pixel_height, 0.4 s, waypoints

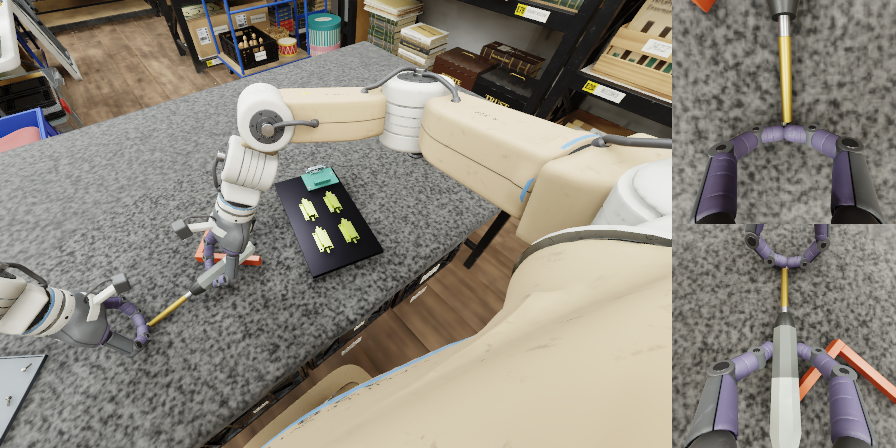R -222 467 246, -43 86 -29, -59 -2 81, 20, tips 0 -17 145, 0 19 146. L -339 513 164, 23 96 18, 61 0 -80, 0, tips 0 7 129, 0 -6 130. Base. Head -37 52. Camera 512, 0 79 61, 100 0 0

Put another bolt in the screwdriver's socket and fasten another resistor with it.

R209275046500500500485t500533480i500455470 L146326000500500500501t500499500i500505496 B500500500
